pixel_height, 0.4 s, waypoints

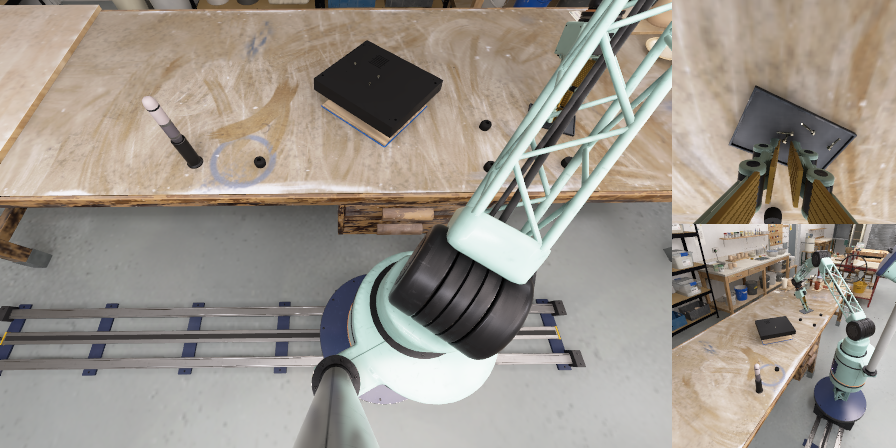R 713 621 684, 4 90 -44, 100 -7 -5, 14. Base. Head -26 65. Camera 653, 0 91 42, 100 0 0

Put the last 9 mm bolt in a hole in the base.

R553114030515515499499 B500500500 E503500
